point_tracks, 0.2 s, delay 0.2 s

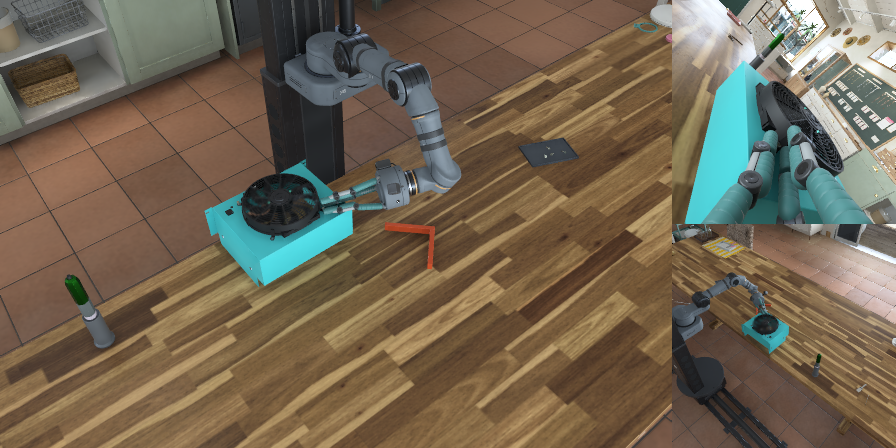R -23 -47 1503, -97 25 -4, -14 -67 -73, 15. Base. Camera 1205, -4 -69 -72
0: (372.6, 191.5, 1.508)
1: (326.6, 208.7, 1.515)
2: (324.4, 198.9, 1.490)
base: (0.000, 0.000, 0.000)

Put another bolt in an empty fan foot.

0: (373.4, 190.2, 1.505)
1: (327.4, 207.3, 1.513)
2: (325.2, 197.6, 1.487)
